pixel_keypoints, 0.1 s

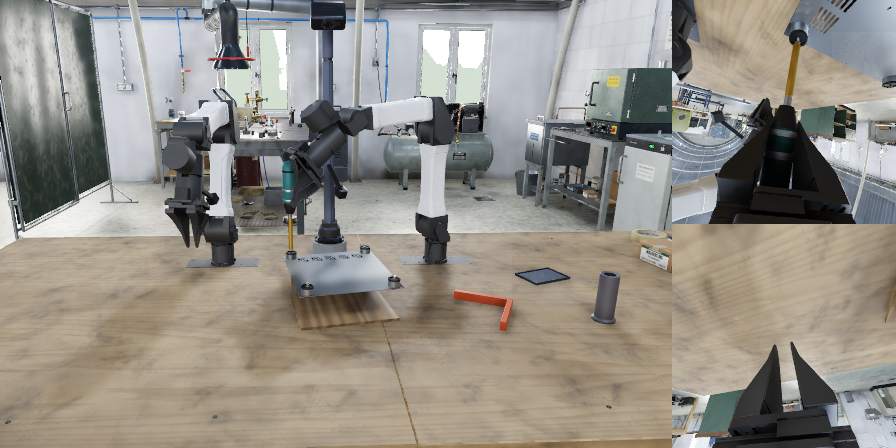R -328 43 1188, -2 99 -10, 100 1 -4, 18. L -104 -52 1228, -70 69 -19, 47 24 -85, 33. Camera 502, 0 -96 -27

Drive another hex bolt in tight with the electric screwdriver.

R359449500349526500365526500 L491411498459464501451458495
